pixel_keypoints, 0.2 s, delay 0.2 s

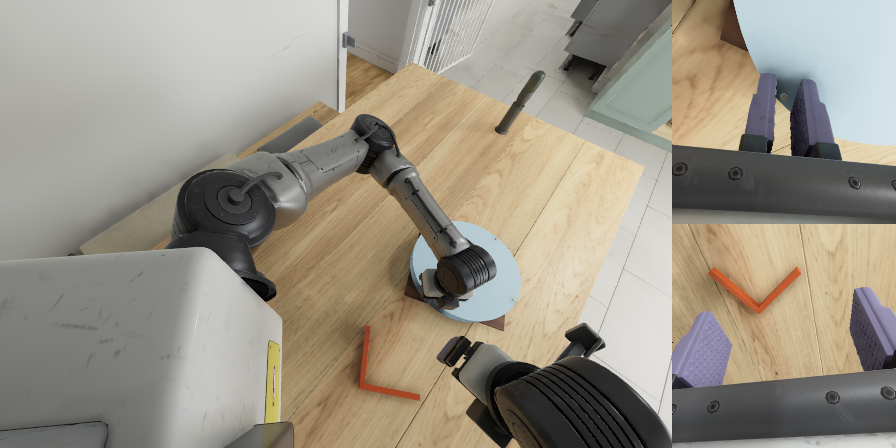R 199 215 351, 13 38 92, 70 62 -35, 94. L 235 169 618, 0 50 87, 100 6 -3, 16. Base. Camera 685, 0 -50 -87

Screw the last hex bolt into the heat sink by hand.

R694767500 L616580500600604500592602500 B500500500
